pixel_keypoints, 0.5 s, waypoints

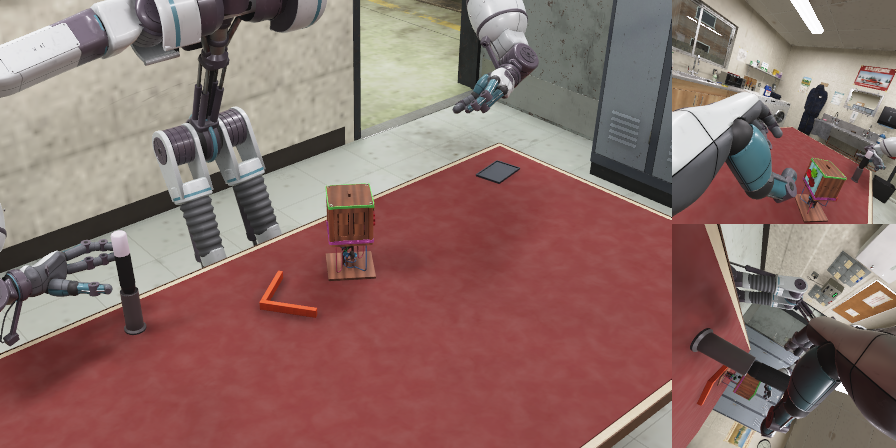R -480 97 1845, 99 -5 15, -16 -48 86, 119, tips 21 -14 152, 30 129 154, 5 130 155. L 305 -275 2118, -78 62 -11, -23 -12 97, 38, tips 22 -18 143, 23 -98 145, 9 -54 92. Base. Camera 1180, -2 -86 -51

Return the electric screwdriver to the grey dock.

R204574499261596499266544499t500500500i500501500m500500500 L663284500t500500500i500500500m500500499 B500500500
